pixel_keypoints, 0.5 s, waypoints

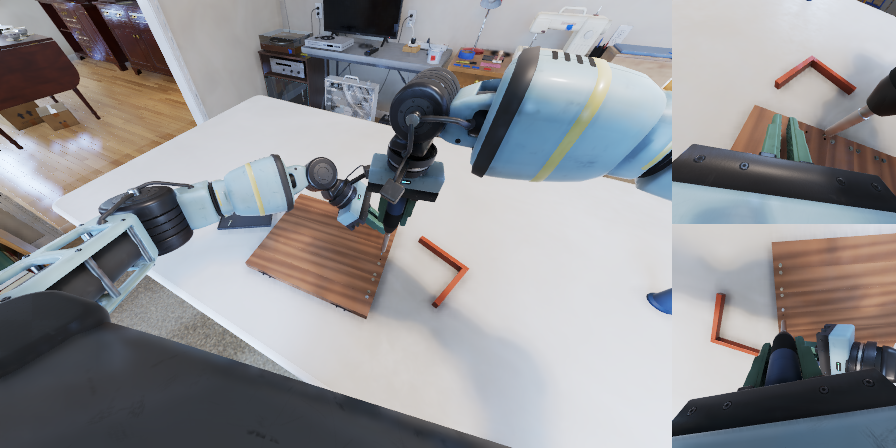R 111 -14 440, 0 64 77, -97 -18 16, 32. L 120 6 565, 76 54 35, -24 74 -62, 9. Base. Head 14 50. Camera 1254, 0 -64 -77

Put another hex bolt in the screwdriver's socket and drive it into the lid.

R569418499559495505549492494 L511461500545511495547494504 B500500500 E500500
